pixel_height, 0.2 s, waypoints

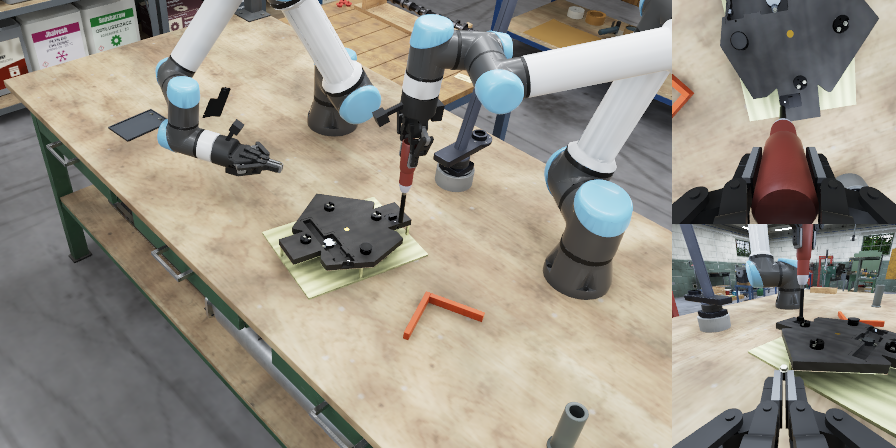R -116 964 1365, 95 9 -30, -31 0 -95, 2. L 192 811 1215, -5 100 0, -34 -2 94, 36. Camera 1063, 3 64 77, 100 -4 0

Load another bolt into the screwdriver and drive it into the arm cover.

R272164099500500500498 L408153248499500500491
